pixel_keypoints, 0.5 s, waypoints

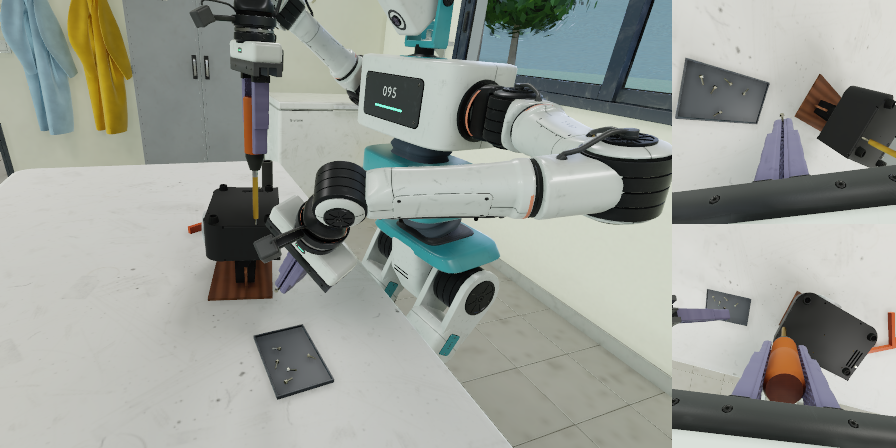R -143 -143 703, -7 91 41, -48 -39 79, 36. L -84 97 655, -35 51 79, -67 -72 17, 2. Base. Camera 1257, 6 -91 -41

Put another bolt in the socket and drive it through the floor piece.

R418273500421382522417378481 L472523493447529512443543509 B500500500
